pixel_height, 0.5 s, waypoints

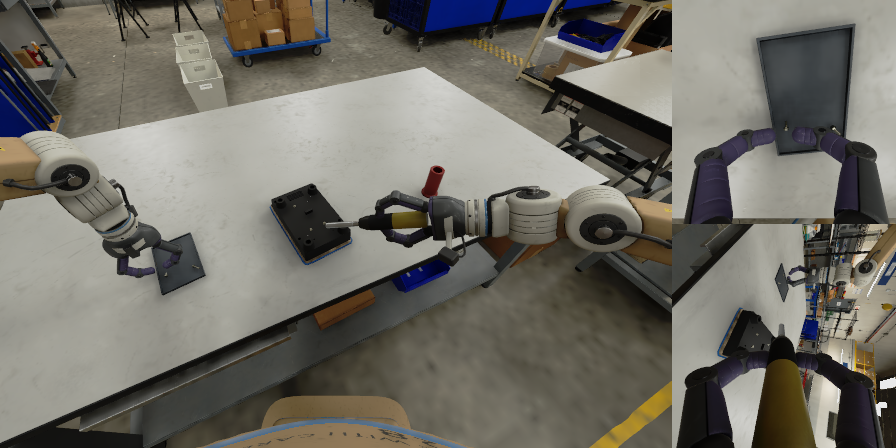R 77 386 327, -90 36 26, -35 -93 10, 23, tips 0 -22 130, 0 18 131. L -402 549 320, 0 100 0, 89 0 45, 17, tips 0 17 130, 0 -16 131. Base. Head 0 50. Camera 574, 0 77 64, 100 0 0

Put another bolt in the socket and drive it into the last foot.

R328238162512512536485t500520487i500471479 L160269025500500500501t500500500i500500500 B500500500
